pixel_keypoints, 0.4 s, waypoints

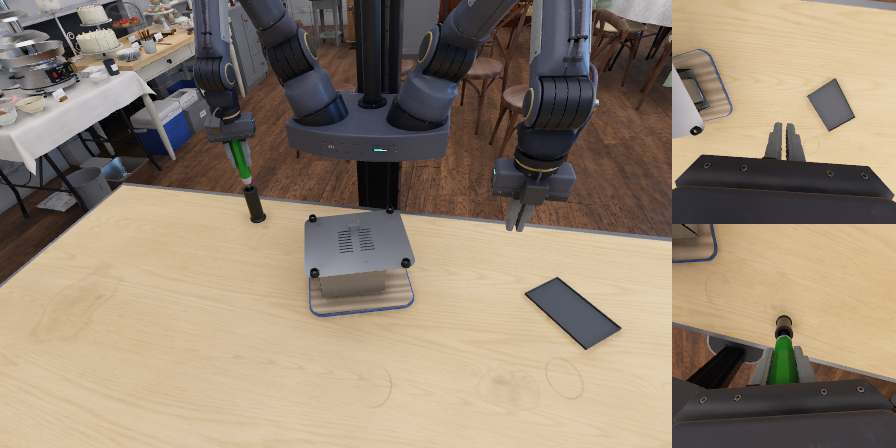R -250 -165 915, 8 74 66, -99 13 -2, 27. L 326 -1 632, 8 74 66, 96 11 -24, 5. Camera 657, -8 -75 -66

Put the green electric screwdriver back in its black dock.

R393347508410410507402411508 L696414500686499499667495501
